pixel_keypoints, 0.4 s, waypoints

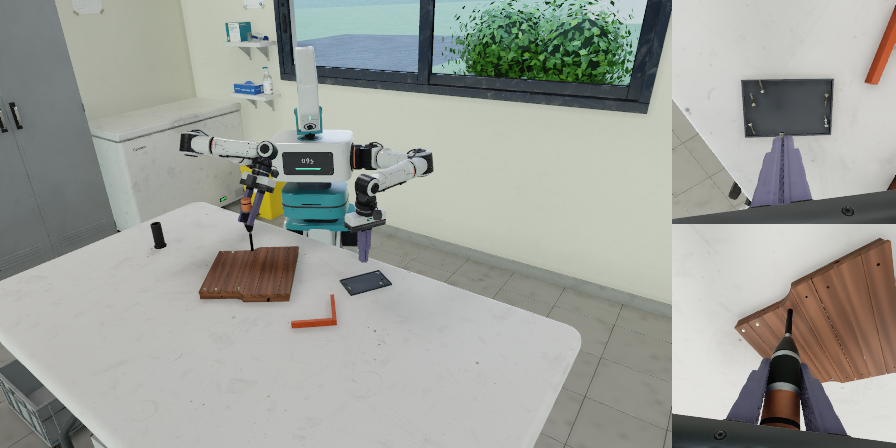R -318 -12 1693, -29 96 -1, 79 24 -57, 36. L 91 112 1591, -2 89 45, -87 21 -45, 2. Base. Camera 875, -4 -90 -44

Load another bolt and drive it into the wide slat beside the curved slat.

R420446501409494495412496507 L515502503504548505513548502 B500500500
